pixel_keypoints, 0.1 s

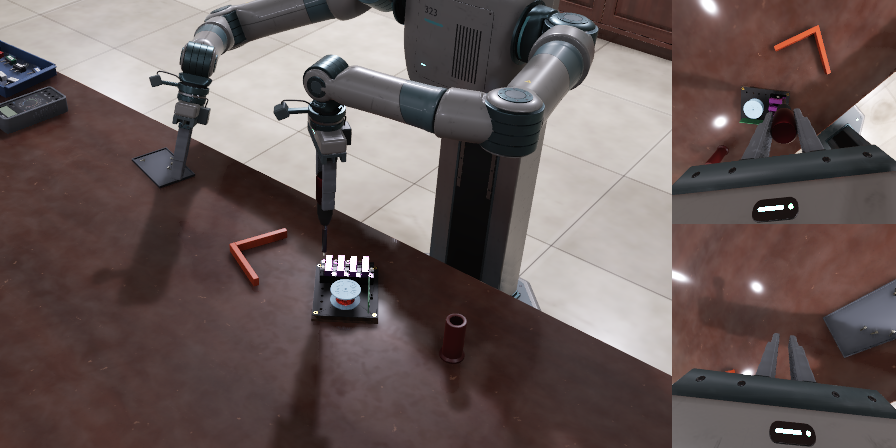R -359 -116 2051, -22 95 24, 0 -25 97, 18. L -21 -53 1781, -2 80 59, -23 -58 78, 37. Base. Camera 1217, 2 -80 -60

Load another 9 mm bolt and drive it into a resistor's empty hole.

R345338509337417515343410514 L489379500486447498491467502 B500500500
